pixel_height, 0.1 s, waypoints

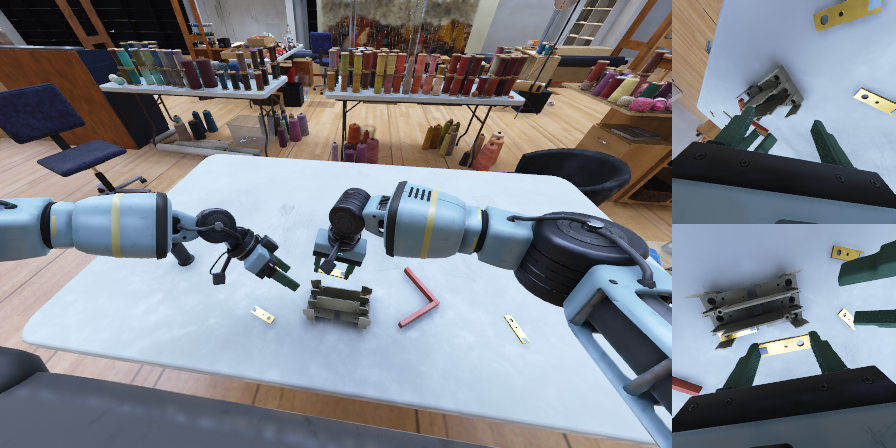R -10 485 322, -19 98 2, -97 -19 15, 67. L -117 483 304, 62 78 -7, -41 40 82, 80. Base. Head 7 45. Camera 599, 0 70 71, 100 0 0

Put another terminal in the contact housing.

R325274106498501482490 L277285098492483529501 B500499500
